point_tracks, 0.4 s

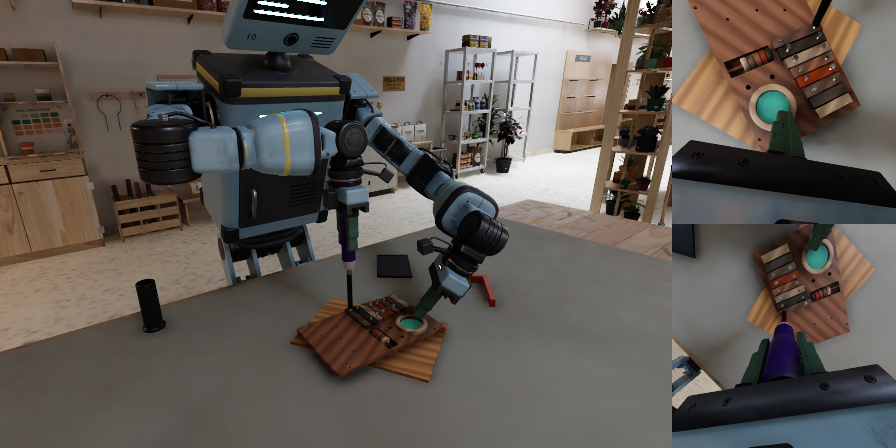R 25 36 780, 4 95 31, 38 27 -88, 35. L 176 184 790, -50 80 33, 12 -31 94, 0. Base. Camera 472, -3 -95 -31
0: (344.7, 183.4, 0.744)
1: (341.7, 236.4, 0.805)
2: (352.4, 244.5, 0.756)
10: (453.6, 267.1, 0.751)
11: (418.5, 308.2, 0.800)
12: (419.4, 313.2, 0.781)
base: (0.000, 0.000, 0.000)

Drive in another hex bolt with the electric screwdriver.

0: (345.2, 184.0, 0.743)
1: (343.3, 237.9, 0.798)
2: (351.2, 244.0, 0.762)
10: (452.9, 270.8, 0.755)
11: (418.2, 311.3, 0.805)
12: (419.1, 316.5, 0.786)
